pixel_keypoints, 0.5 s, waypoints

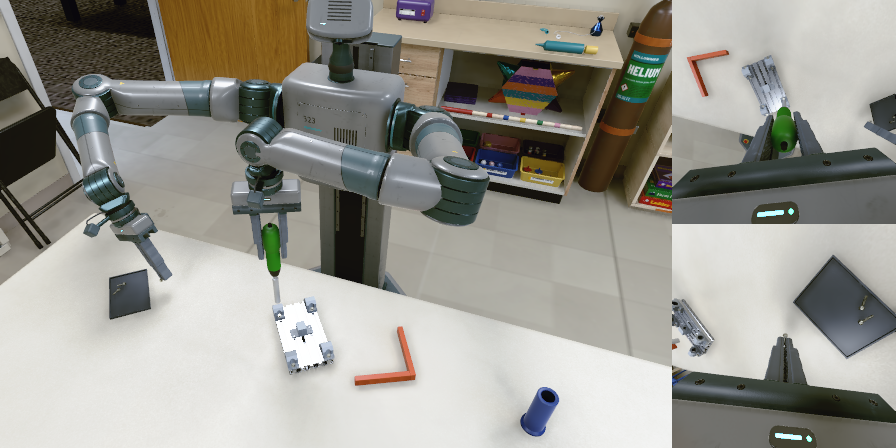R -435 127 1165, 38 82 42, -74 0 67, 3. L -134 58 966, -1 78 63, -100 5 -8, 36. Base. Camera 889, 1 -78 -63

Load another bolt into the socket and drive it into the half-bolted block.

R323527506357578489354582481 L431471499425539500447538499 B500500500
